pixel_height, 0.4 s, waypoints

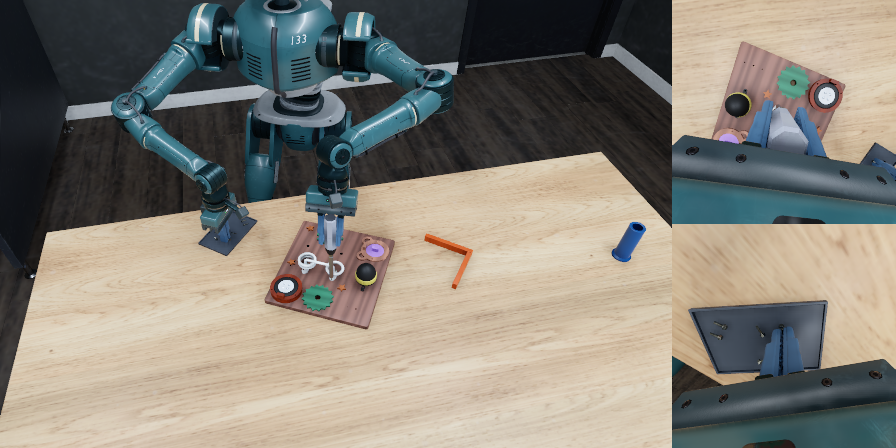R -312 1029 961, 0 100 0, -31 0 -95, 2. L -20 868 800, -6 94 -34, -99 0 16, 28. Base. Camera 1044, 0 72 70, 100 1 0

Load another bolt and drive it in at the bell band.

R224236014500500500498 L329238174500500499472 B500500500
